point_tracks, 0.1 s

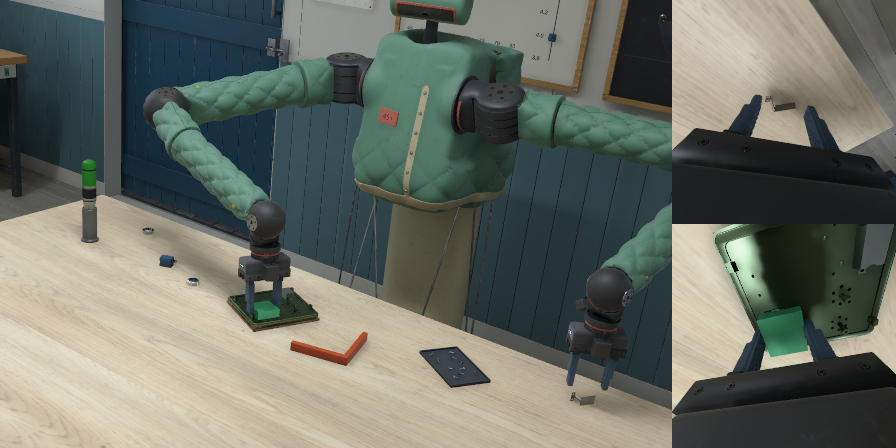R -168 190 1916, -6 96 28, 87 -9 49, 53. L 518 323 1711, -10 93 35, 99 12 -4, 60. Base. Camera 898, 9 -93 -35
0: (263.9, 256.1, 1.882)
1: (247.6, 307.6, 1.898)
2: (276.6, 303.1, 1.934)
10: (599.0, 328.4, 1.669)
11: (606.2, 382.5, 1.709)
12: (567.3, 377.6, 1.712)
base: (0.000, 0.000, 0.000)

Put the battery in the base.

0: (263.7, 255.4, 1.884)
1: (248.7, 306.7, 1.902)
2: (275.1, 302.7, 1.934)
10: (598.9, 328.3, 1.669)
11: (606.1, 382.4, 1.709)
12: (567.2, 377.5, 1.713)
